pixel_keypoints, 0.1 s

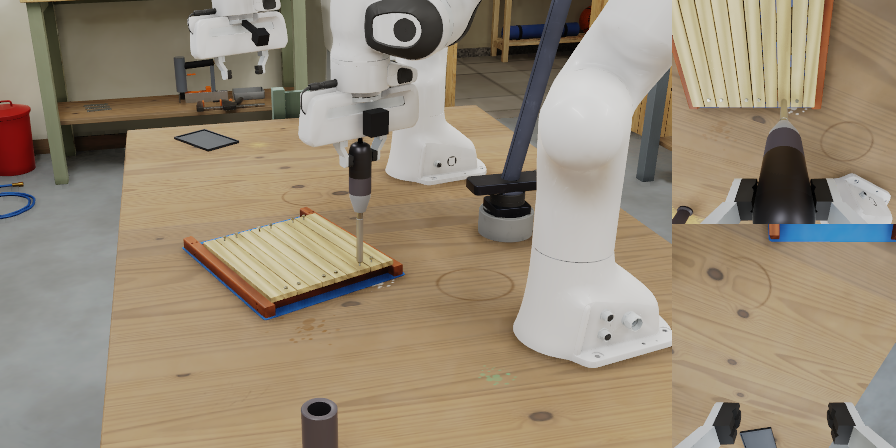R -186 -309 1637, 10 96 28, -84 23 -50, 60. L 37 -106 1263, 1 92 40, 84 -22 50, 36. Camera 625, -2 -92 -40

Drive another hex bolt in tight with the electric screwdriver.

R399179500 L523282500528394493518398507
